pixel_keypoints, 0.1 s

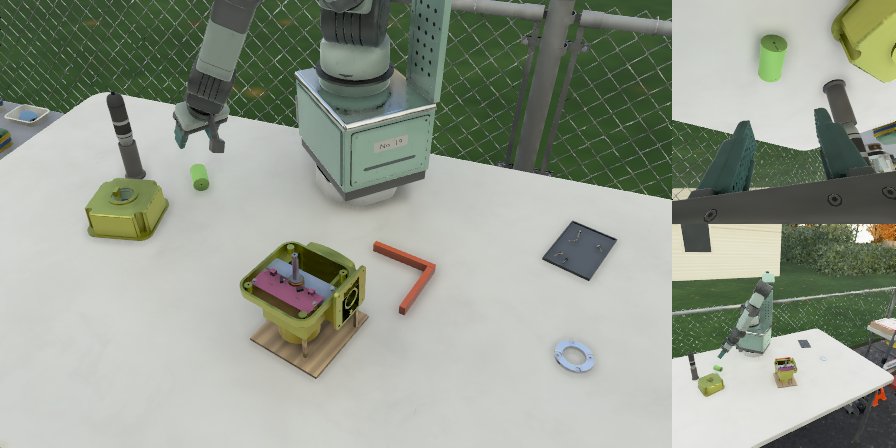R -297 -186 1237, -35 31 88, -81 38 -45, 56. Camera 810, 0 -76 -65

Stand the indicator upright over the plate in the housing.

R365357526376378525344392531
